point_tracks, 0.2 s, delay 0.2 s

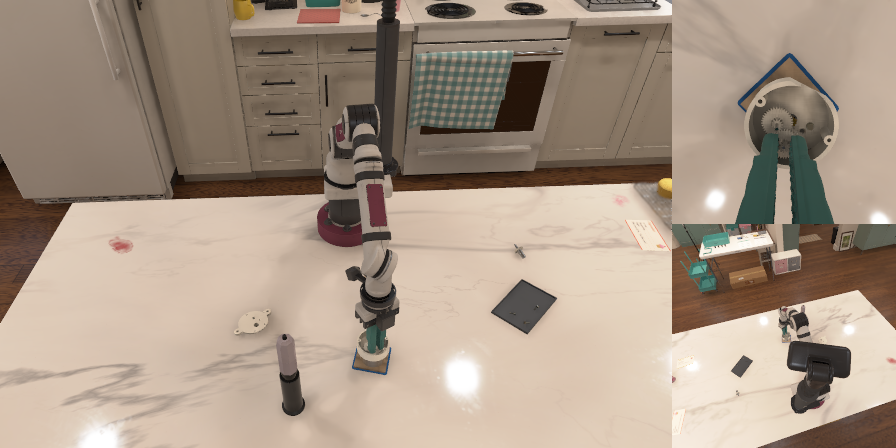R 85 259 1084, 2 77 64, 87 -33 36, 9. Camera 964, -2 -77 -64
0: (376.4, 306.9, 1.007)
1: (369.0, 347.1, 1.079)
2: (380.4, 341.6, 1.089)

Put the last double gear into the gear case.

0: (376.5, 306.9, 1.008)
1: (366.0, 348.6, 1.077)
2: (383.3, 340.2, 1.092)
